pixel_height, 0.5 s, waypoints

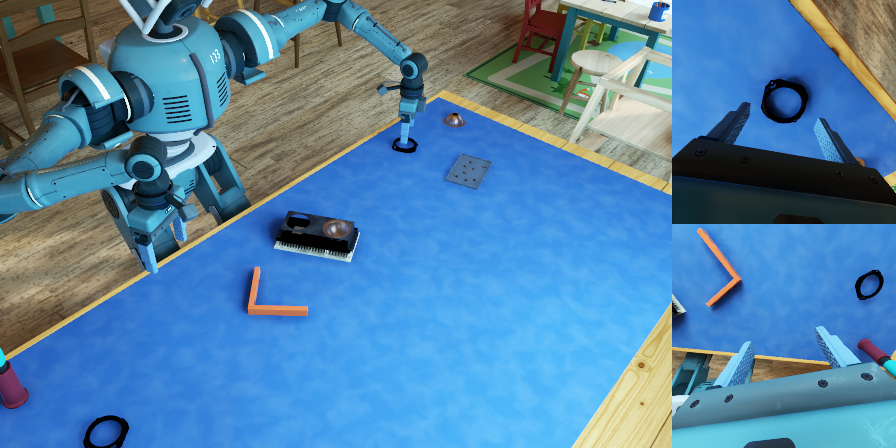R -307 812 866, 0 100 0, -38 0 -92, 85. L 228 1001 1602, 0 100 0, 27 0 96, 90. Base. Camera 1056, 1 65 76, 100 -2 0

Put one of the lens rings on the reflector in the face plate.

R165249245500500500499 L404141016500505500500 B500500500
